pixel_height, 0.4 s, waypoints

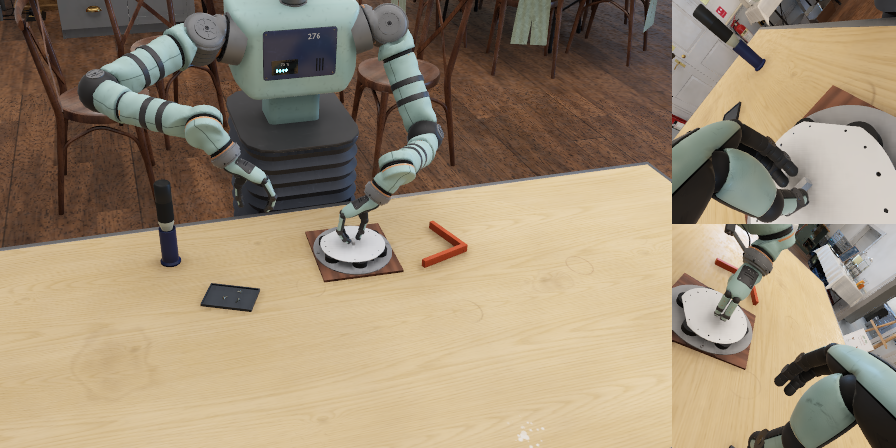R -162 858 1438, 0 100 -1, 97 0 -24, 46, tips 13 10 105, 20 69 105, 6 69 105. L 57 1005 1543, 1 100 -2, 97 0 25, 13, tips 13 -27 104, 17 -52 105, 3 -52 105. Base. Camera 1050, 1 53 85, 100 -2 0

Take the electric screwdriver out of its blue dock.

R253203193t500500500i500500500m500500500 L353226071500500500501t500500500i500500500m500500500
